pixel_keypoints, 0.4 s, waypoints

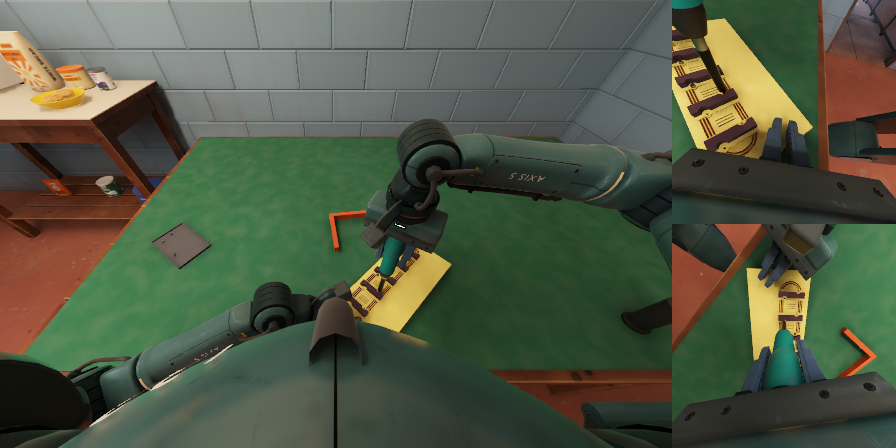R 104 58 415, -1 67 75, -86 -38 33, 35. L 61 221 455, 77 43 48, 0 74 -67, 8. Base. Head 0 48. Camera 516, 0 -67 -74

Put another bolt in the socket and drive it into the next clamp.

R569478506560549519549543492 L481640504529674499528647507 B500500500 E499500
